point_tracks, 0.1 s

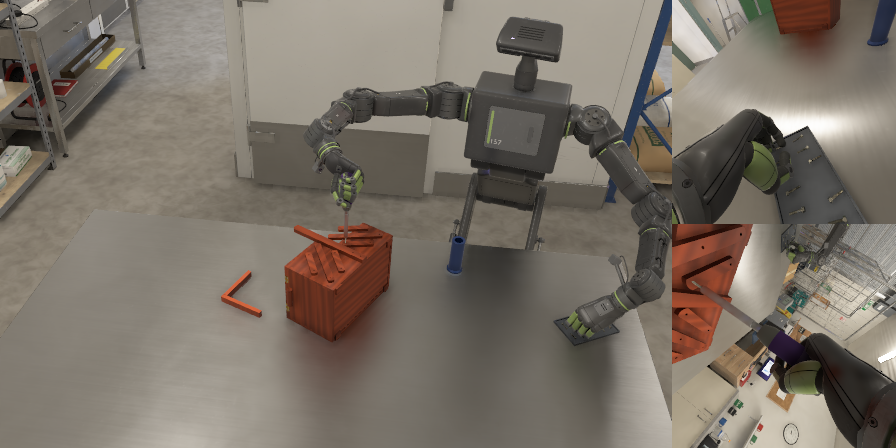R 15 -50 1669, -19 78 -60, 97 25 1, 0, tips 35 62 103, 19 35 71, 5 34 70, -9 31 66, -21 38 54. L 656 278 1823, -11 60 79, 94 -19 27, 0, tips 18 -35 106, 19 -58 108, 7 -43 74, -10 -40 66, -22 -39 60. Base. Camera 2090, 1 -80 -60
0: (350.0, 167.6, 1.740)
1: (337.3, 201.9, 1.669)
2: (345.1, 203.9, 1.669)
3: (0.035, 0.062, 0.103)
4: (0.019, 0.035, 0.071)
5: (0.005, 0.034, 0.070)
6: (-0.009, 0.031, 0.066)
7: (-0.021, 0.038, 0.054)
10: (595.8, 303.2, 1.728)
11: (580.5, 324.8, 1.826)
12: (574.1, 326.5, 1.821)
13: (0.018, -0.035, 0.106)
14: (0.019, -0.058, 0.108)
15: (0.007, -0.043, 0.074)
16: (-0.010, -0.040, 0.066)
17: (-0.022, -0.039, 0.060)
base: (0.000, 0.000, 0.000)

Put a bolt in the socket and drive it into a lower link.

0: (350.2, 167.2, 1.740)
1: (337.5, 201.7, 1.669)
2: (345.3, 203.7, 1.669)
3: (0.034, 0.064, 0.103)
4: (0.021, 0.045, 0.058)
5: (0.005, 0.043, 0.058)
6: (-0.011, 0.043, 0.052)
7: (-0.020, 0.038, 0.054)
10: (595.8, 303.2, 1.728)
11: (580.6, 324.7, 1.826)
12: (574.0, 326.5, 1.821)
16: (-0.010, -0.040, 0.065)
